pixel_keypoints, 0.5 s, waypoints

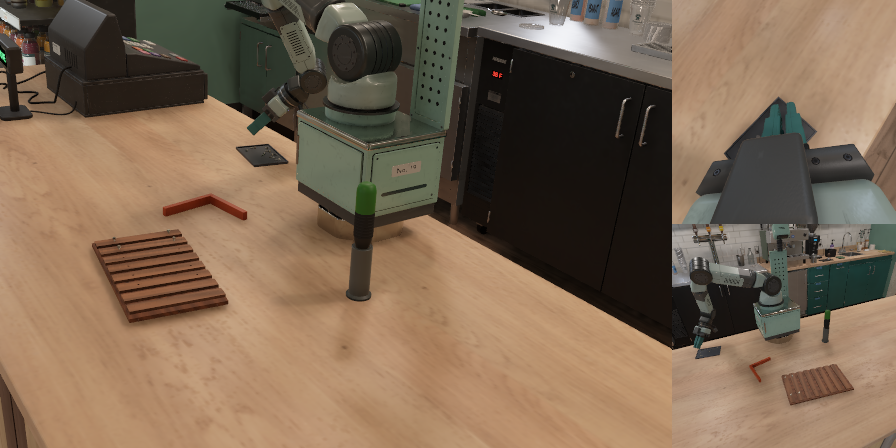R -220 -260 2172, -72 56 42, 22 -39 89, 10. Camera 736, 6 -91 -41

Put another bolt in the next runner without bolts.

R453345511416381508420376508
